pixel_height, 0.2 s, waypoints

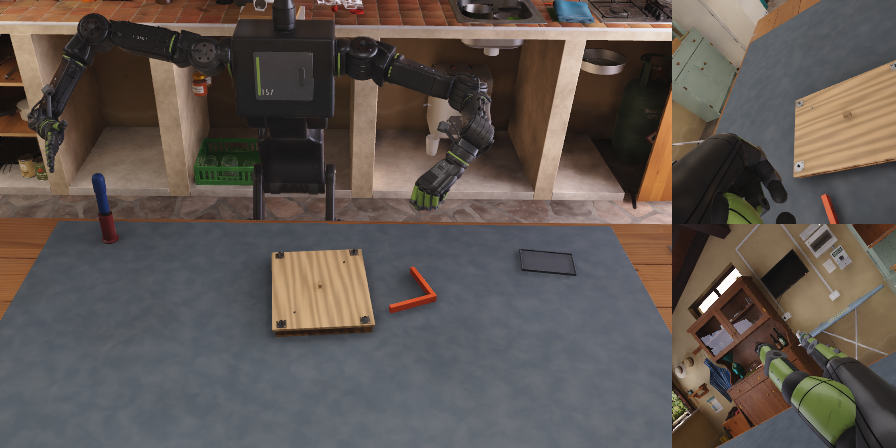R -649 863 1597, 95 12 -29, -25 -24 -94, 49, tips 69 88 86, 34 146 93, 5 157 97, -23 148 93, -49 124 82. L 234 938 1409, -2 100 -1, 88 2 48, 1, tips 17 -35 106, 19 -59 108, 7 -43 75, -10 -41 66, -22 -39 60. Base. Camera 1201, 1 57 82, 100 -1 0

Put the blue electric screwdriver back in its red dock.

done
